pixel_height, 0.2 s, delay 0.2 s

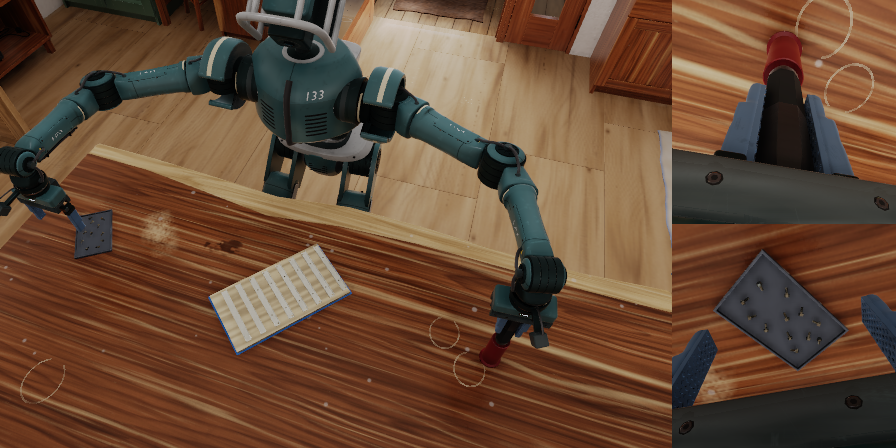R -706 952 742, -1 100 0, -95 -1 32, 110. L 347 908 422, 1 100 -1, -97 1 25, 28. Base. Camera 1072, -1 80 61, 100 1 0

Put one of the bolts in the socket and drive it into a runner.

R066225098500496500462 L507328160500500501472 B500500500
